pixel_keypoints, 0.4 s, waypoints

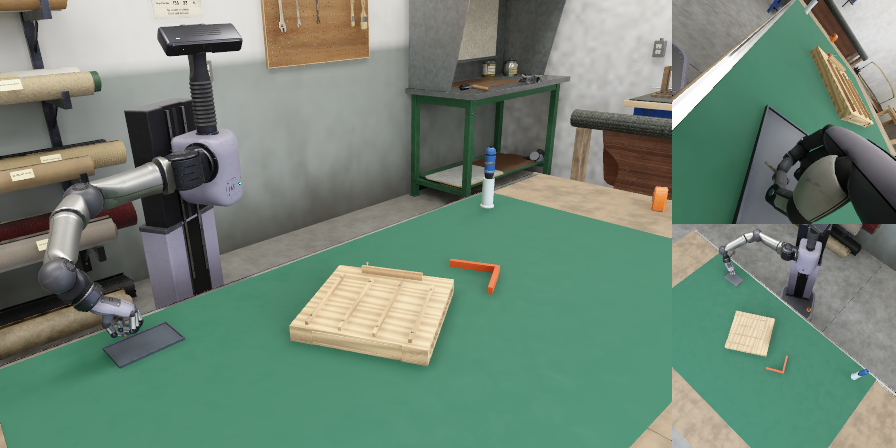R -460 248 1155, 4 93 36, 94 -16 29, 0, tips 15 34 90, 16 46 91, 5 37 58, -8 35 51. Base. Camera 654, -4 -93 -37

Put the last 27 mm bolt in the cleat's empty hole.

R280588497t500501500i500498499m500500500r500500500 B500500500
